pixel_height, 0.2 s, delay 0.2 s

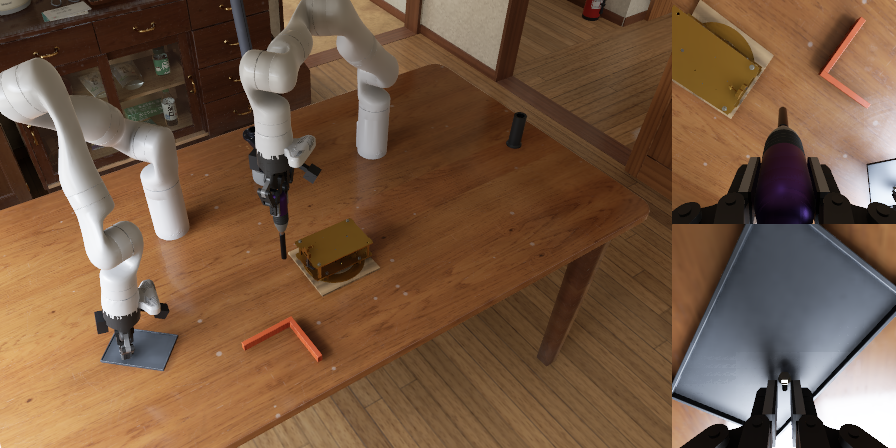R -468 1164 822, -15 99 -7, 40 -1 -92, 10. L -122 896 1012, 0 100 -2, -37 -2 -93, 34. Camera 1194, 0 69 72, 100 0 0

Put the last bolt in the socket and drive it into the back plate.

R124348029500500500497 L278200299500500500466
